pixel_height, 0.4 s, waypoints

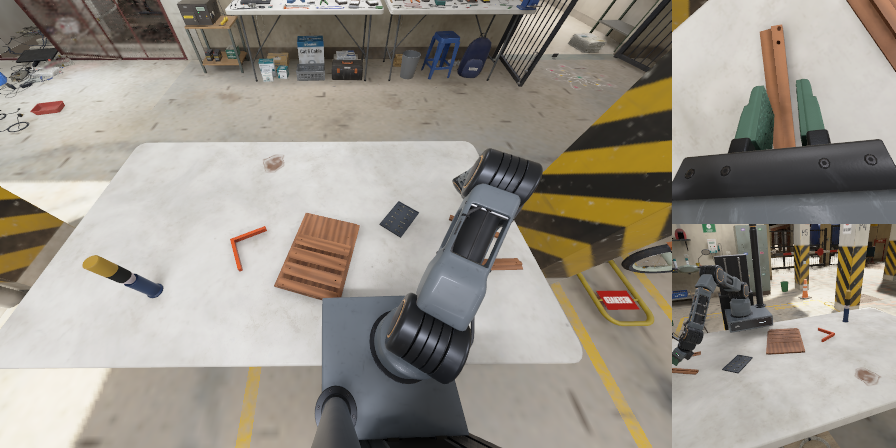R 542 671 456, 60 74 -30, -44 -1 -90, 24. Base. Camera 733, 0 83 55, 100 0 0

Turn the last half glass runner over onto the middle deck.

R479224028499503495500 B500500500
